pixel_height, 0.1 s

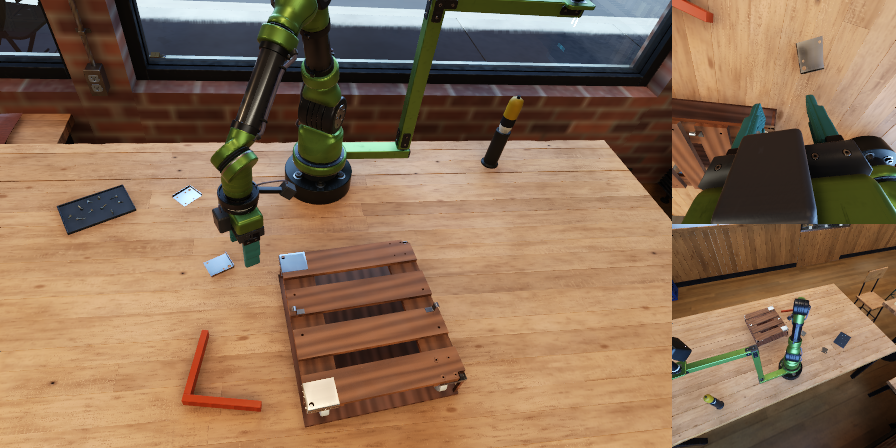R -121 677 536, 0 100 0, -52 0 86, 60. Camera 778, 6 74 67, 100 -8 0

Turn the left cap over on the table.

R235243075501496500500
